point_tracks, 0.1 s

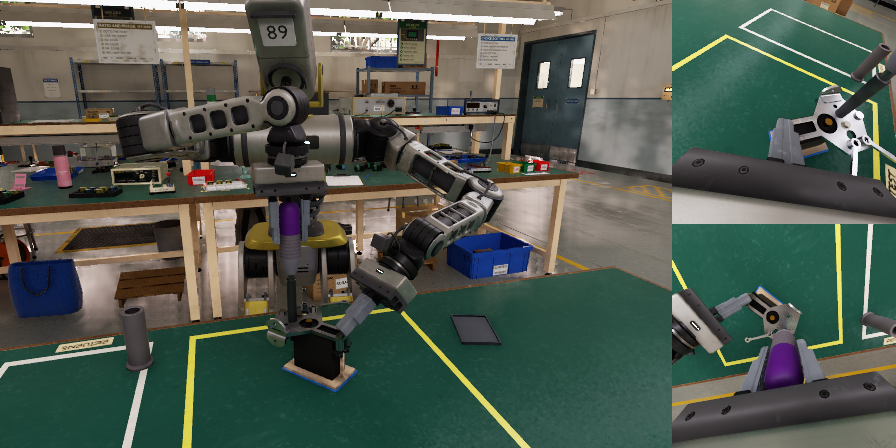R -78 18 738, 0 96 29, -96 8 -27, 36. L 16 172 735, -67 70 -24, -53 -23 81, 0. Base. Camera 1234, -1 -96 -28
0: (286.7, 162.9, 0.703)
1: (305.1, 232.4, 0.745)
2: (272.3, 235.3, 0.730)
10: (390.2, 273.3, 0.764)
11: (341.1, 322.8, 0.743)
12: (347.6, 327.8, 0.726)
base: (0.000, 0.000, 0.000)

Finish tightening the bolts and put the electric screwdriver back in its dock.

0: (286.5, 164.3, 0.702)
1: (302.3, 234.2, 0.742)
2: (275.4, 236.6, 0.730)
10: (389.7, 277.5, 0.766)
11: (341.2, 327.5, 0.747)
12: (347.7, 332.7, 0.730)
